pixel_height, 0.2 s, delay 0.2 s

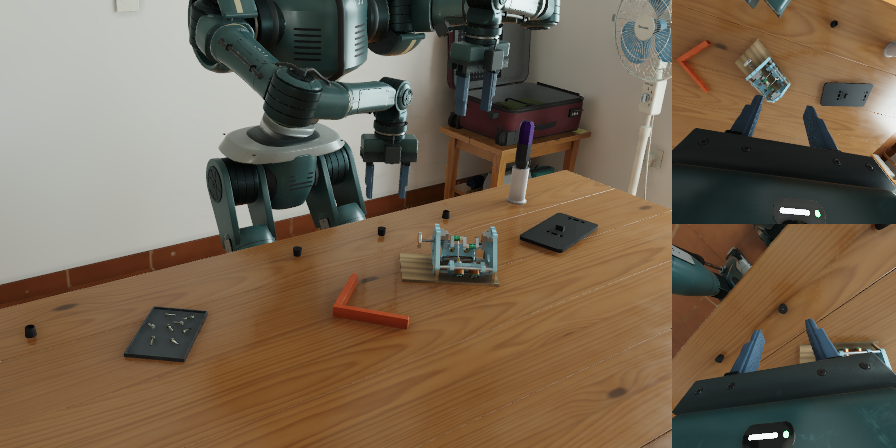R 129 586 1502, 0 100 0, 99 0 13, 58. L 277 374 1421, 0 100 0, 80 0 60, 57. Base. Camera 688, 2 40 91, 100 -4 0

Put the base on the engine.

R383211055499525500472 L502132253500493500477 B500500500
